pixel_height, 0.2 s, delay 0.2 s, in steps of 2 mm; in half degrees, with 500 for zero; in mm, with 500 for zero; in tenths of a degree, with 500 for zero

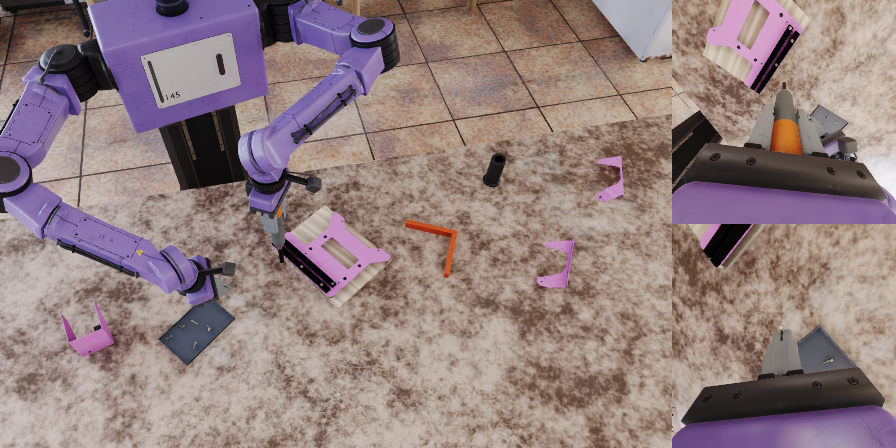R -262 1108 593, 29 92 28, 30 19 -93, 2. L -129 934 663, 0 100 -1, -32 -1 -95, 30. Base. Camera 1932, 0 82 57, 100 0 0

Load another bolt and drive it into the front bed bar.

R246282403515470447498 L260221502500564500490 B500500500
